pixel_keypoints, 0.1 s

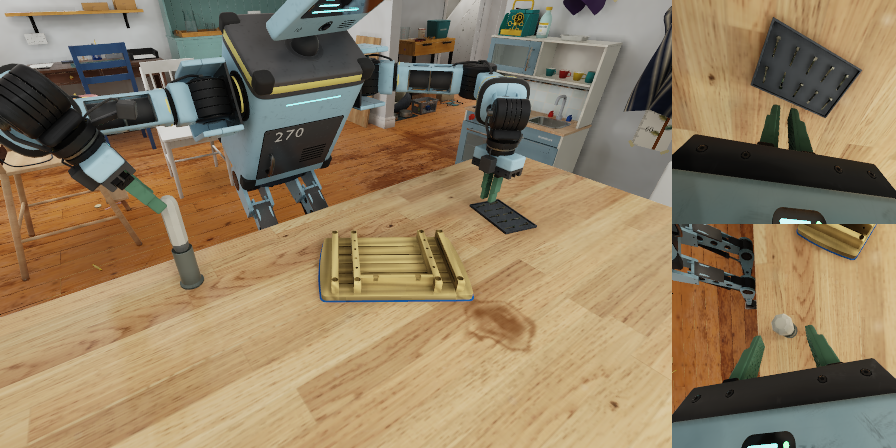R -324 -45 615, 38 54 75, 67 40 -63, 58. L 394 -74 909, 1 84 55, 50 47 -73, 13. Base. Camera 506, -1 -84 -55

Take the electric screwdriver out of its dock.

R253388500 L666392529659460526649452527
